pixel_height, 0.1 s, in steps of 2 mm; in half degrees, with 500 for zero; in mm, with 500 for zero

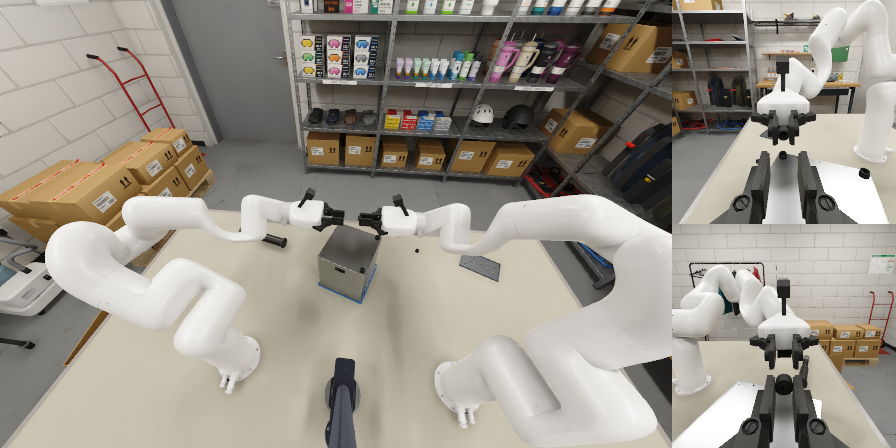R 102 527 514, -99 -1 11, 11 1 99, 16. L 2 527 524, 99 0 -11, -11 1 -99, 26. Camera 1568, 0 73 68, 100 0 0

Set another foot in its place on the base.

R363218521500501500493 L335216521
